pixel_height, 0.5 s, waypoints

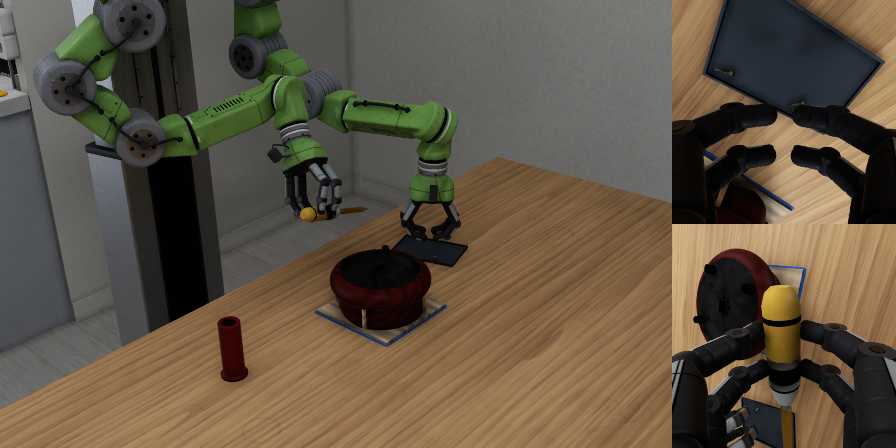R -65 725 1567, 26 80 -54, -75 52 41, 22, tips 18 -20 145, 18 18 145, -18 19 144, -18 -19 145. L 163 831 1639, -4 100 -3, 100 4 -1, 10, tips 18 13 130, 18 -13 130, -18 -14 130, -18 14 130. Base. Camera 883, -2 43 90, 100 4 0

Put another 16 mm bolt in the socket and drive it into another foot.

R318195201465477507485t500526487i500462478m500462478r500540475 L428248032494588498499t500500500i500500500m500500500r500500500 B500500500
